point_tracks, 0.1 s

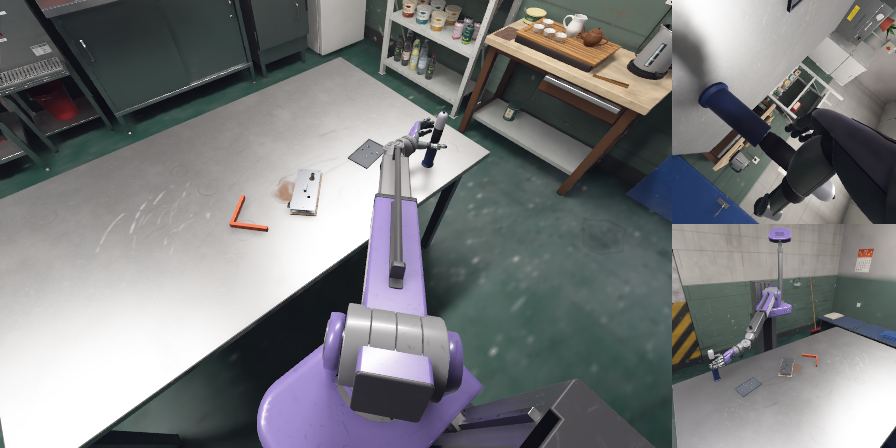R 361 -312 1139, 98 -9 18, -19 -72 67, 93, tips 15 -11 122, 21 104 119, 4 105 123, -12 105 119, -28 102 98. Base. Head -38 55. Camera 894, 0 -57 -82
0: (403.8, 137.8, 1.117)
1: (441.6, 145.1, 1.101)
2: (428.9, 128.4, 1.177)
3: (0.015, -0.011, 0.122)
4: (0.021, 0.104, 0.119)
5: (0.004, 0.105, 0.123)
6: (-0.012, 0.105, 0.119)
7: (-0.028, 0.102, 0.098)
base: (0.000, 0.000, 0.000)
head: (-0.662, 0.960)

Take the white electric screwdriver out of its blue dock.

0: (411.1, 136.5, 1.124)
1: (448.7, 143.7, 1.108)
2: (435.5, 127.2, 1.184)
3: (0.015, -0.010, 0.122)
4: (0.022, 0.103, 0.119)
